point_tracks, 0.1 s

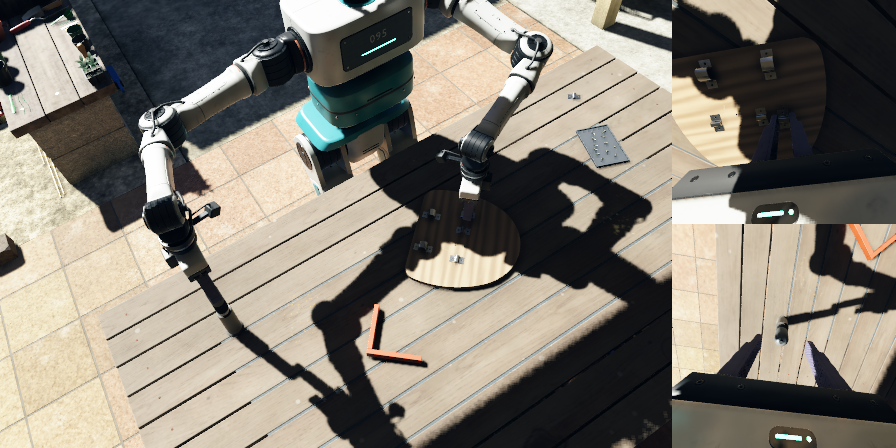R -284 129 1226, 12 57 81, 51 67 -54, 80. L 359 -33 1499, 12 57 81, 30 -80 52, 19. Base. Camera 1287, -12 -57 -81
0: (188.5, 253.0, 1.128)
1: (198.2, 265.2, 1.253)
2: (215.5, 298.2, 1.199)
10: (471.3, 183.1, 1.401)
11: (468.9, 205.2, 1.509)
12: (466.4, 216.7, 1.489)
base: (0.000, 0.000, 0.000)

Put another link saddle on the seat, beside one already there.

0: (188.6, 252.9, 1.128)
1: (198.3, 265.2, 1.253)
2: (215.5, 298.2, 1.199)
10: (470.5, 183.9, 1.405)
11: (467.5, 208.7, 1.508)
12: (466.2, 214.6, 1.498)
